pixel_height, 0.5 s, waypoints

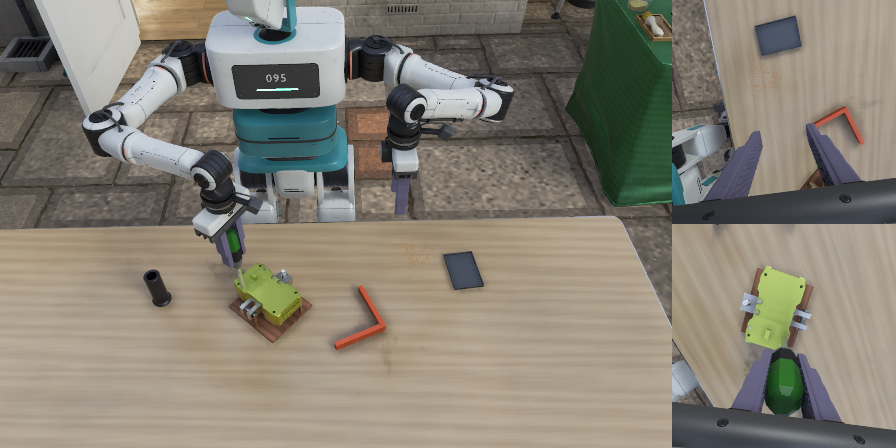R -254 966 776, 0 100 0, -53 0 -85, 32. L 119 899 880, 0 100 0, 4 0 -100, 60. Base. Camera 1173, -2 75 67, 100 3 0

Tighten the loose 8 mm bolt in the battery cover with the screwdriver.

R246232234500500501468 L397197274 B500500500
